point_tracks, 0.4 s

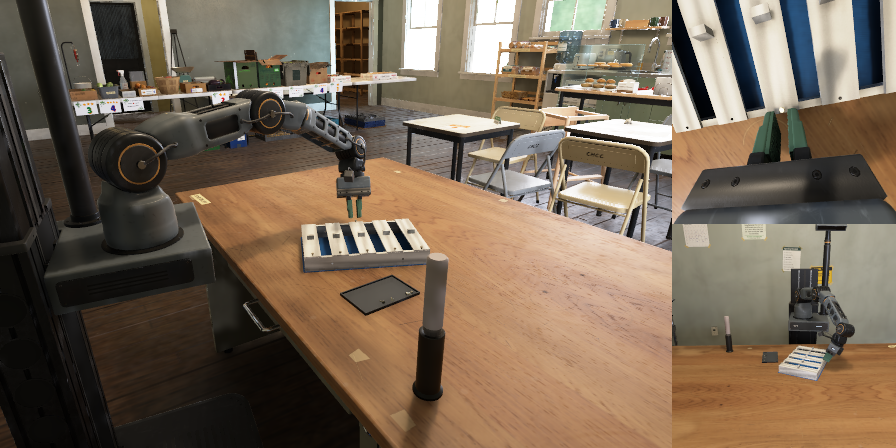R 54 -30 1268, 6 100 -5, -100 6 -5, 13. Base. Camera 514, -2 -92 -38
0: (351.2, 171.4, 1.273)
1: (359.5, 212.3, 1.269)
2: (348.1, 213.0, 1.267)
base: (0.000, 0.000, 0.000)

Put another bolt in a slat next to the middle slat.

0: (359.6, 165.4, 1.170)
1: (365.9, 209.8, 1.194)
2: (353.9, 210.2, 1.190)
